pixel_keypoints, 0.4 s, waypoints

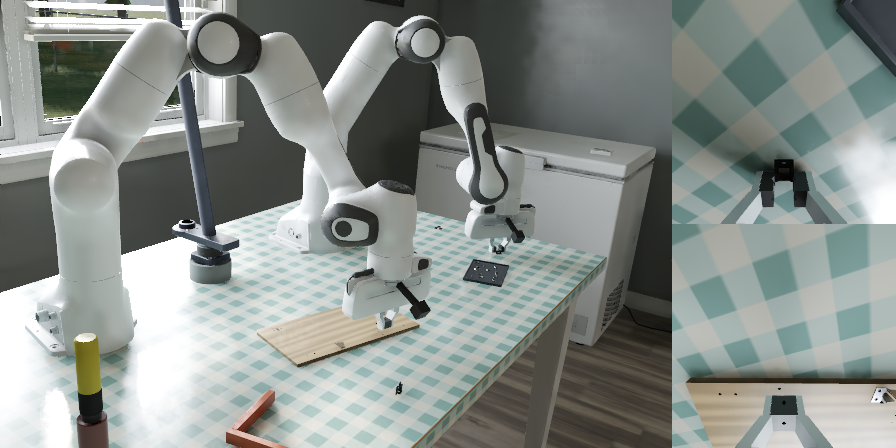R 99 196 1319, -5 95 32, -80 16 -58, 0. L 454 67 1856, -5 95 32, -96 4 -28, 15. Camera 635, 5 -95 -31

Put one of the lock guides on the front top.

R552572502 L665473500655534501664533499
